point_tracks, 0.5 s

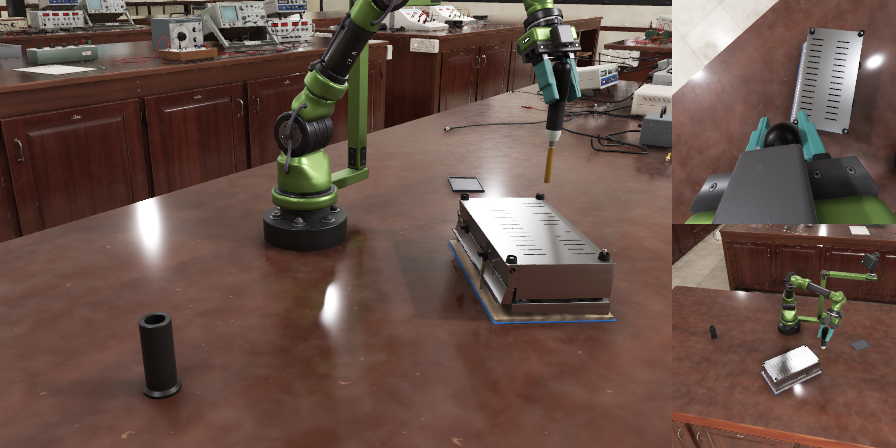R 410 -235 1147, 19 97 -13, -93 14 -35, 39. Camera 479, 0 -94 -35
0: (545.2, 32.0, 1.163)
1: (573.9, 92.6, 1.158)
2: (547.7, 94.8, 1.137)

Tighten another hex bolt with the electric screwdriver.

0: (550.5, 33.6, 1.129)
1: (573.6, 98.3, 1.133)
2: (551.4, 100.6, 1.117)
